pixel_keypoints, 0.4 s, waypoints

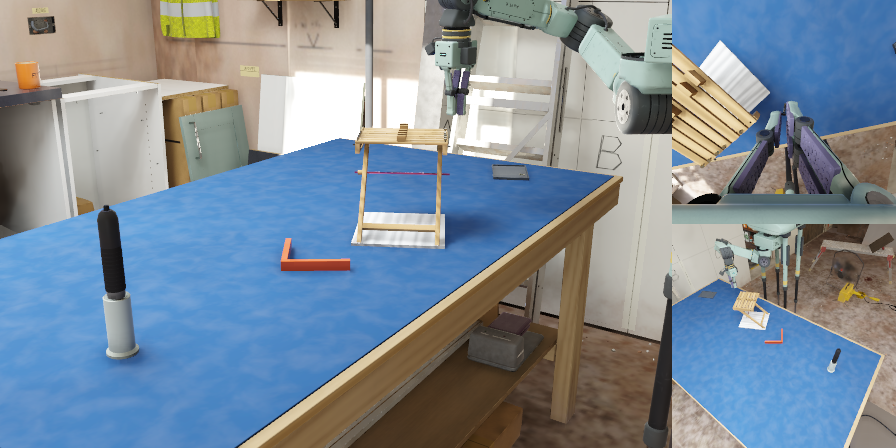R 268 -265 1677, 2 95 32, 77 -22 60, 6. Base. Camera 529, -1 -95 -32

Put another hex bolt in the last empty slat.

R601246463598331463600329464 B500500500
